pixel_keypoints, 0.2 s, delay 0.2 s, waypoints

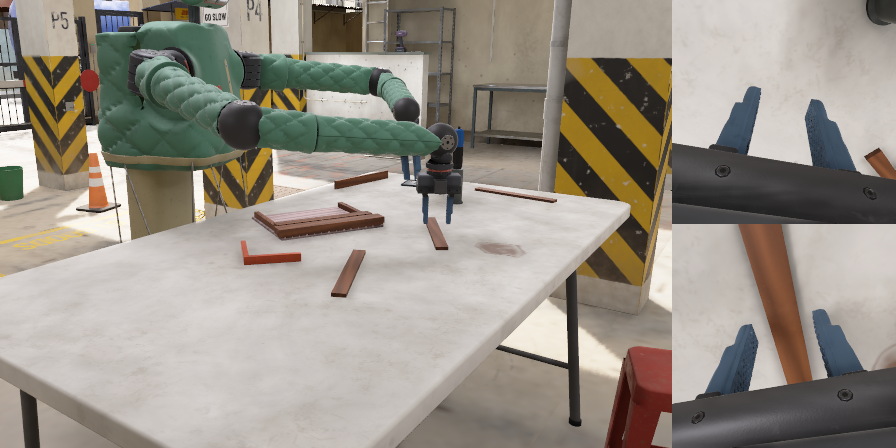R 267 -13 1641, 0 96 27, 100 1 -3, 49. L 246 -156 2009, 10 99 12, 58 4 -82, 40. Base. Camera 470, 0 -96 -27

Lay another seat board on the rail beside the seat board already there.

R600439512585504512611504511 L571371500581427500568427500 B500501500
